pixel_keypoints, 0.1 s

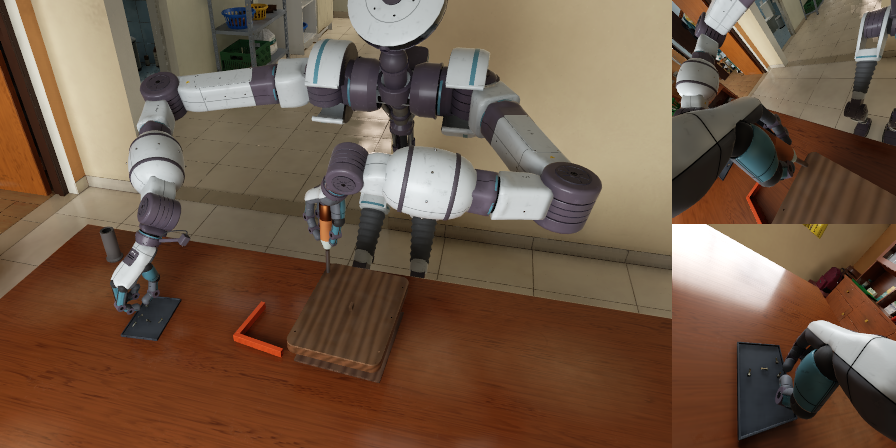R -497 210 1384, 1 83 56, -68 42 -60, 0, tips 24 44 133, 27 73 135, 9 55 92. L -23 26 1318, 3 86 51, 61 38 -69, 24, tips 22 -34 152, 33 -80 154, 9 -78 153. Base. Camera 971, -2 -83 -56

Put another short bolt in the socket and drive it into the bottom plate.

R295566500t500500500i500500500m500500500 L488452502493521506486513498t504477493i498515495m500508497 B500500500
